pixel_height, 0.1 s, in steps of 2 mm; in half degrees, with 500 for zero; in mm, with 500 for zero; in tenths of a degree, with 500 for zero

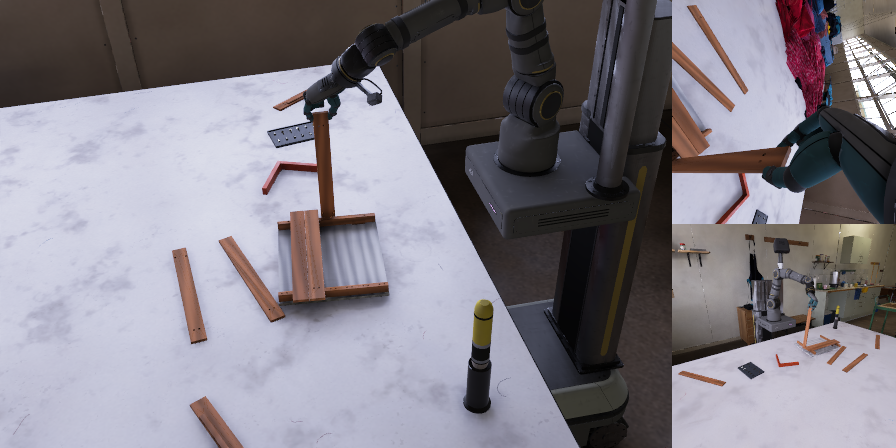R -79 735 1373, -8 90 42, -99 -3 -13, 12, tips 13 22 104, 13 56 105, 6 38 52. Base. Camera 1802, -4 59 80, 100 6 0

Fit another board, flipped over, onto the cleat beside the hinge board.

R323136527499499500488t501507498i501492498m500500501 B500500500
